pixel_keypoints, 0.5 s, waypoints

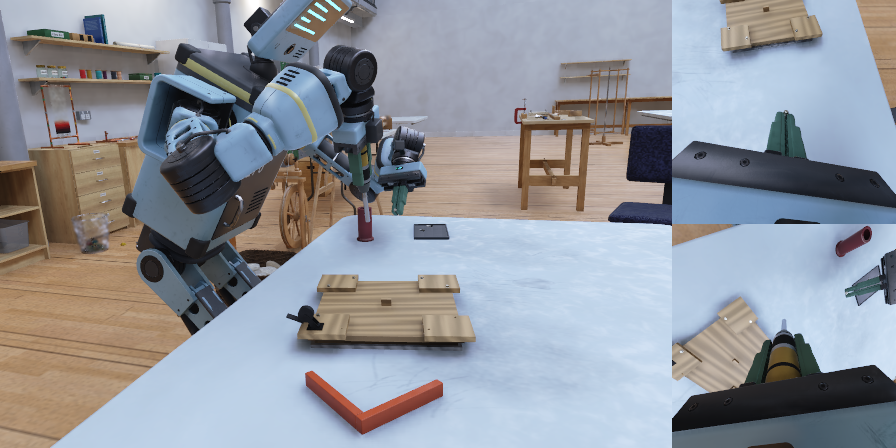R 51 -97 977, 13 81 57, 43 -56 71, 30. L 151 -35 1231, -19 87 -46, -87 7 49, 2. Base. Camera 385, -4 -97 -24

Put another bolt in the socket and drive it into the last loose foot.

R537331576543407597545398573 L562415478553471465558472470 B500500500
